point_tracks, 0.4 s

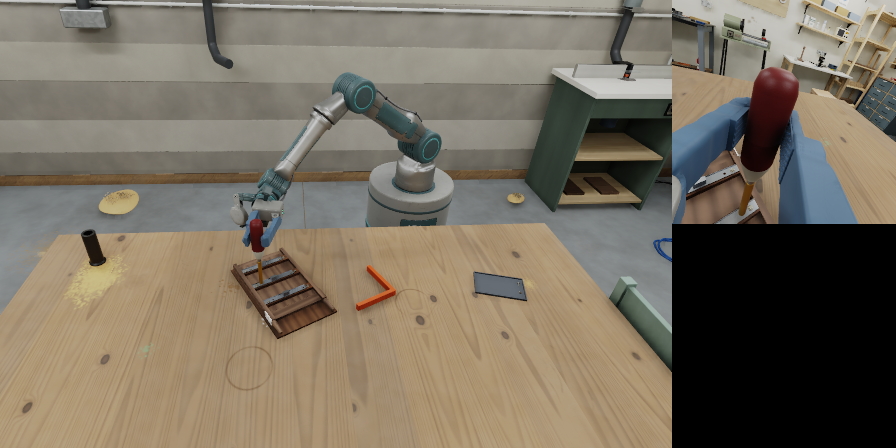R -230 42 1167, -15 66 -73, -99 -11 11, 32. Base. Camera 1654, 3 -82 -56
0: (260.9, 209.9, 1.255)
1: (257.9, 240.0, 1.164)
2: (238.9, 237.8, 1.170)
base: (0.000, 0.000, 0.000)

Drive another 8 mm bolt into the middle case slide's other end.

0: (261.1, 210.2, 1.257)
1: (256.5, 240.1, 1.166)
2: (240.7, 238.3, 1.171)
